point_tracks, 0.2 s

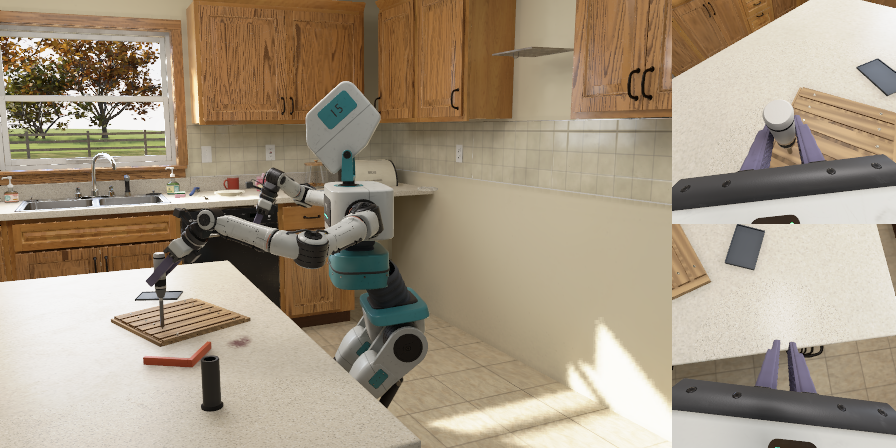R -333 57 2310, -40 91 10, -12 -16 98, 14. L -522 160 1729, -68 67 29, 25 -16 95, 32. Base. Camera 594, -1 -99 -16
0: (260.9, 209.3, 2.298)
1: (248.7, 238.5, 2.294)
2: (248.9, 236.9, 2.327)
10: (179.7, 251.0, 1.694)
11: (159.2, 276.0, 1.754)
12: (149.5, 280.5, 1.704)
base: (0.000, 0.000, 0.000)

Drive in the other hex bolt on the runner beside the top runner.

0: (260.7, 209.3, 2.298)
1: (248.6, 238.5, 2.293)
2: (248.8, 236.9, 2.327)
10: (179.5, 252.7, 1.694)
11: (156.5, 279.4, 1.739)
12: (152.8, 281.1, 1.720)
